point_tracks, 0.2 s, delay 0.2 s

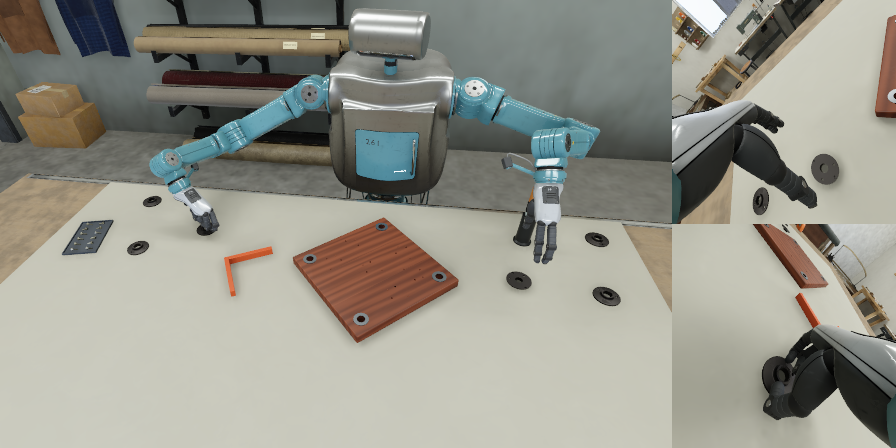R -392 12 1254, 1 77 64, 76 41 -50, 21, tips 17 22 106, 17 72 107, 6 44 74. L 458 39 958, 3 78 63, 9 -63 77, 96, tips 15 12 123, 21 -106 124, 4 -106 125. Base. Camera 1550, -3 -78 -63
0: (197.1, 195.1, 1.177)
1: (202.0, 224.3, 1.264)
2: (210.2, 229.9, 1.243)
3: (0.017, 0.022, 0.106)
4: (0.017, 0.072, 0.107)
5: (0.006, 0.044, 0.074)
10: (547.5, 197.6, 0.882)
11: (525.6, 223.9, 1.002)
12: (539.4, 257.0, 0.913)
13: (0.015, 0.012, 0.123)
14: (0.021, -0.106, 0.124)
15: (0.004, -0.106, 0.125)
base: (0.000, 0.000, 0.000)

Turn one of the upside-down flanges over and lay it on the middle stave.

0: (197.2, 195.8, 1.179)
1: (202.5, 225.2, 1.265)
2: (209.9, 230.3, 1.246)
3: (0.017, 0.026, 0.106)
4: (0.017, 0.068, 0.107)
10: (547.6, 197.6, 0.882)
11: (525.6, 223.9, 1.002)
12: (539.4, 257.0, 0.913)
